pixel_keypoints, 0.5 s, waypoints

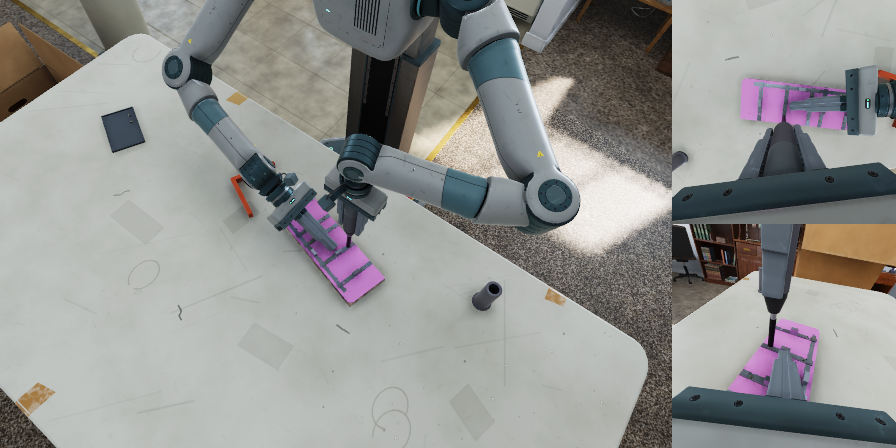R -13 54 1132, 69 70 19, -60 69 -40, 0. L 36 0 1036, -3 46 89, -80 -54 26, 37. Base. Camera 1056, 3 -47 -88

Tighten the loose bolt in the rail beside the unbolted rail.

R461483505496528506491536507 L517462508511497503518504512 B500500500
